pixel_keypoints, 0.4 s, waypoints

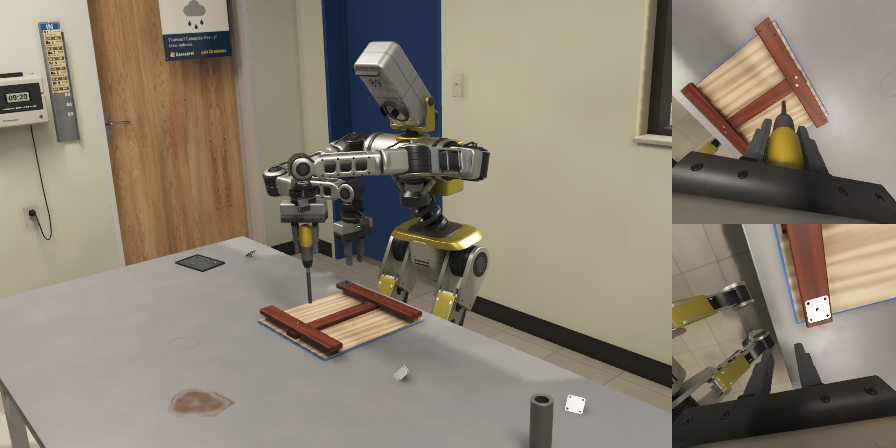R 55 104 2046, 5 95 29, -81 21 -55, 30. L -74 61 1742, 5 96 27, -99 1 17, 34. Base. Camera 1529, -5 -96 -29

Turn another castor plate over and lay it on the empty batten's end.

R514492503523547503507553502 L467465500461534499478534500 B500500500
